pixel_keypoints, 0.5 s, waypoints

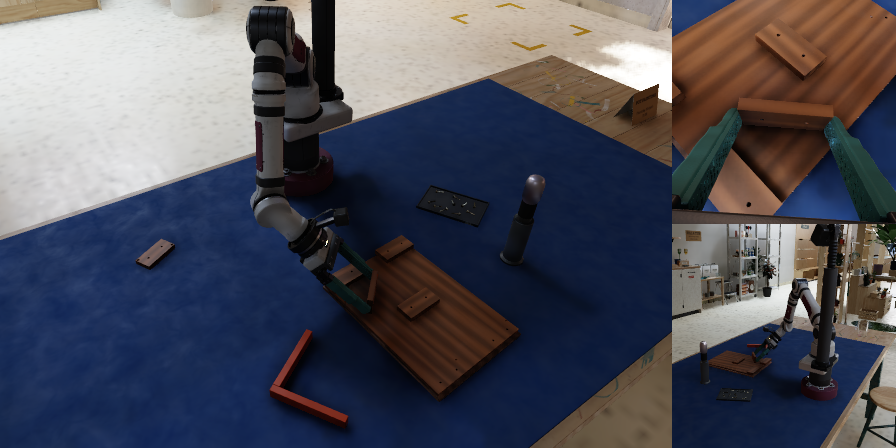R 57 123 942, 69 63 36, -19 64 -75, 75. Camera 741, 1 -76 -65

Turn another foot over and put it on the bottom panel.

R487531484533569482530616485
